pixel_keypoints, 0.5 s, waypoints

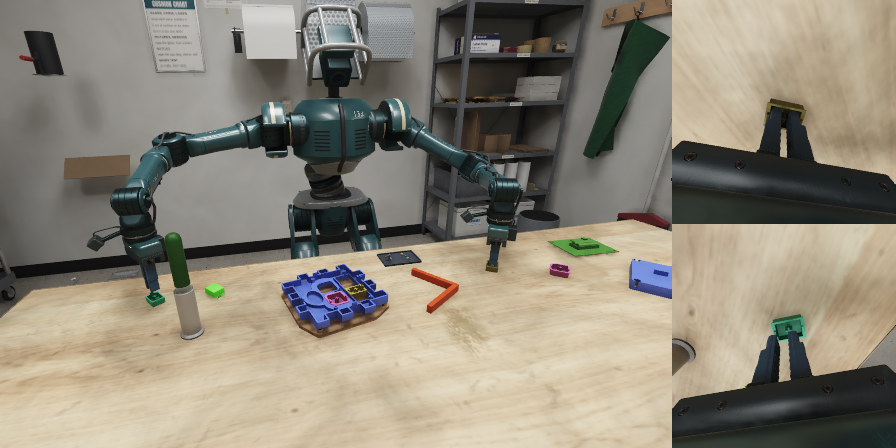R -443 145 815, 3 94 35, -74 -22 63, 13. L 439 108 946, 3 93 36, 44 -33 84, 9. Base. Camera 466, -2 -94 -35

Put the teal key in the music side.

L661461473654522470654526477 B500500500
